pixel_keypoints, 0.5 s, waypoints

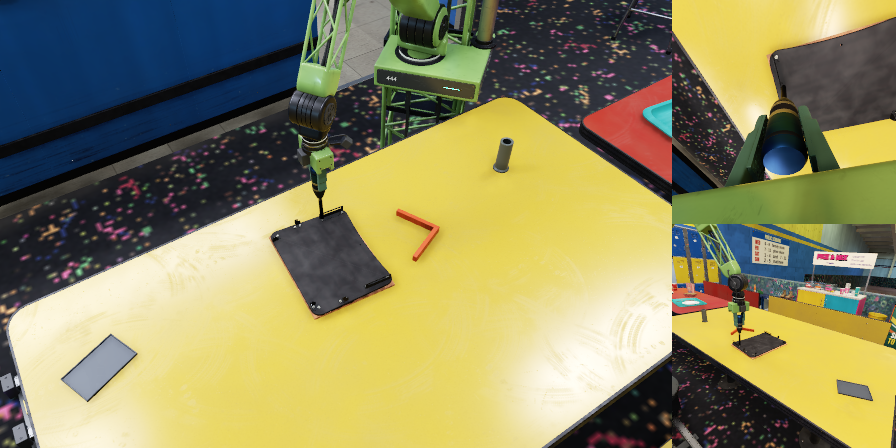R -46 -106 1535, 4 67 74, 45 65 -62, 36. Base. Camera 1971, -3 -68 -73

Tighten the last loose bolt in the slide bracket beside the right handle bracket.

R479387500478432499485448502 B500500500
